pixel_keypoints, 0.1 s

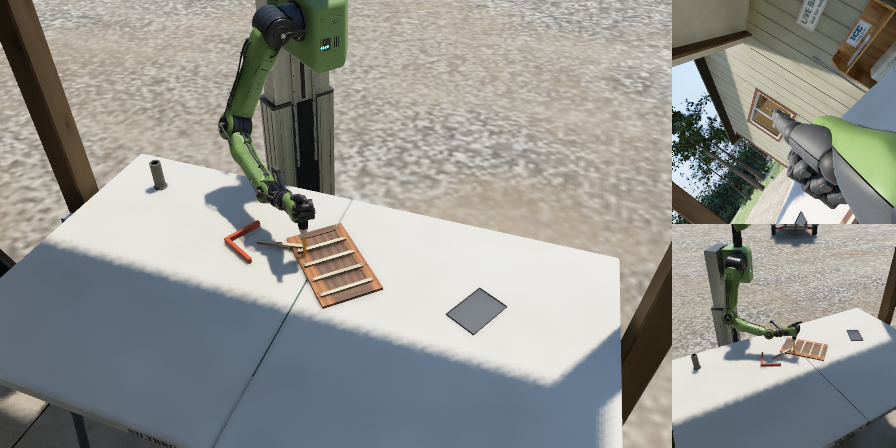R -34 -51 1586, 98 0 -22, -18 55 -81, 0, tips 65 95 80, 23 35 61, 5 31 57, -11 29 55. Base. Camera 1197, -1 -76 -65

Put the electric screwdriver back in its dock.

R447472500488469501486474501t499500500i499503499m500505498r500503497 B500500500
